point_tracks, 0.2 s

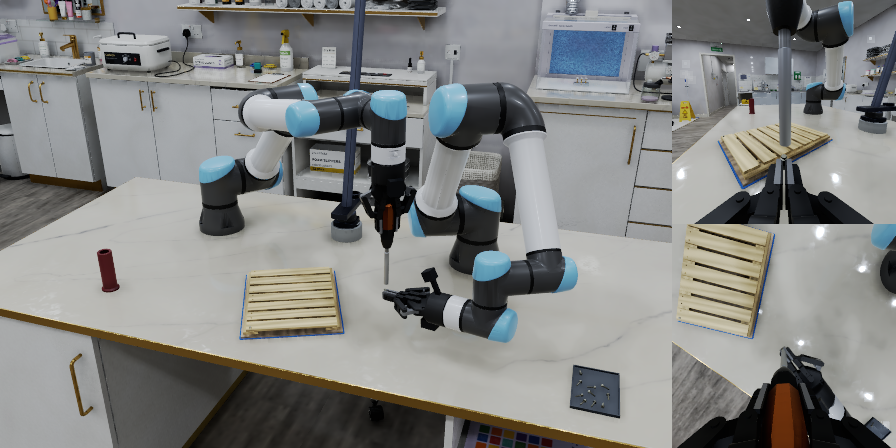R 118 -4 1509, 2 91 41, 95 -15 28, 31. L 137 173 1577, -82 -17 55, 57 -34 75, 2. Camera 905, -2 -91 -41
0: (387.1, 171.7, 1.460)
1: (376.0, 222.7, 1.502)
2: (396.8, 219.4, 1.516)
10: (437.3, 307.4, 1.511)
11: (394.3, 293.3, 1.585)
12: (389.7, 297.2, 1.569)

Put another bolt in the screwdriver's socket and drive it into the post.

0: (386.4, 175.1, 1.463)
1: (377.4, 225.6, 1.507)
2: (394.1, 223.0, 1.518)
10: (437.2, 307.3, 1.511)
11: (394.0, 293.5, 1.584)
12: (389.8, 297.0, 1.569)
